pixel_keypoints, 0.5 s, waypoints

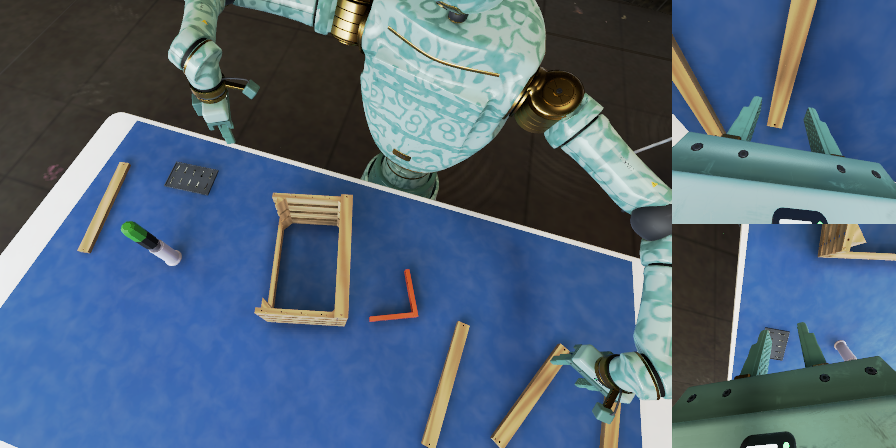R -257 -222 770, -2 40 92, 21 90 -39, 35. L 551 348 755, -2 40 92, -68 -68 28, 56. Base. Camera 910, 2 -40 -92

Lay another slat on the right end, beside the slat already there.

R376303500 L764718535711698530739734531 B500500500
